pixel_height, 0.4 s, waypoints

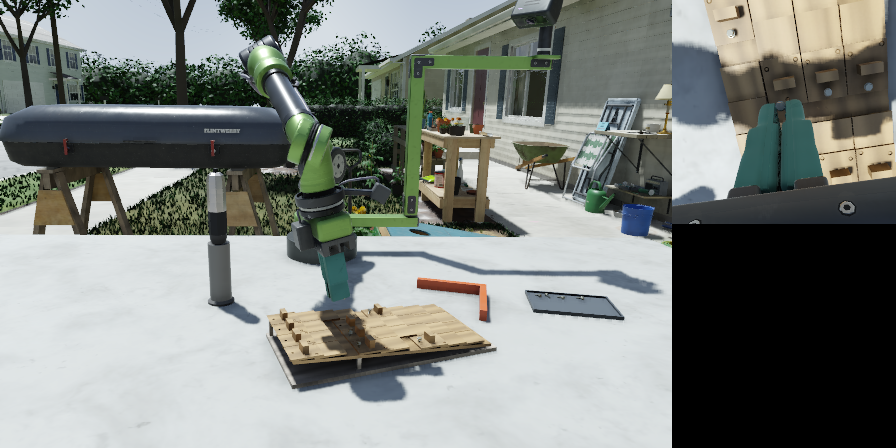R 5 271 695, 18 98 6, 34 0 -94, 6. Camera 359, 0 24 97, 100 -1 0

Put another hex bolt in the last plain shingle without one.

R334305062500500500497
